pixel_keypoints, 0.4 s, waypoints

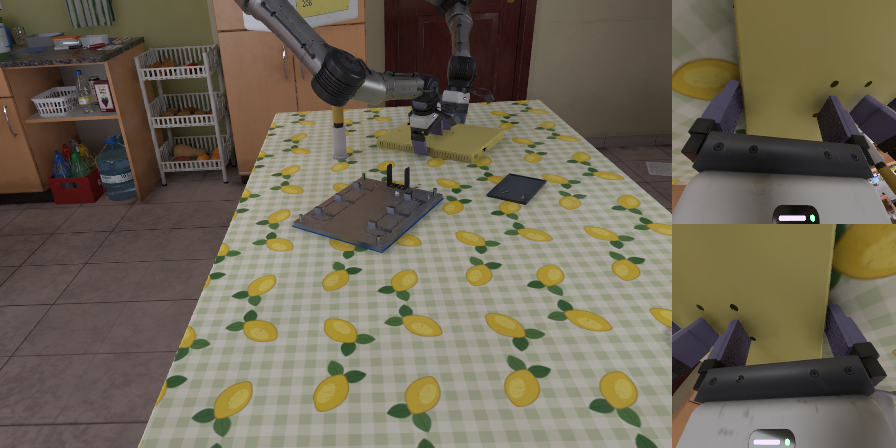R 272 -245 1587, 21 74 64, -54 64 -55, 94. L 363 -309 1699, -11 96 26, -57 15 -81, 94. Base. Camera 571, -6 -88 -47

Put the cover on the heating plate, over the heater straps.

R589319506602355506584387507 L618294495605353493619354494 B500500500
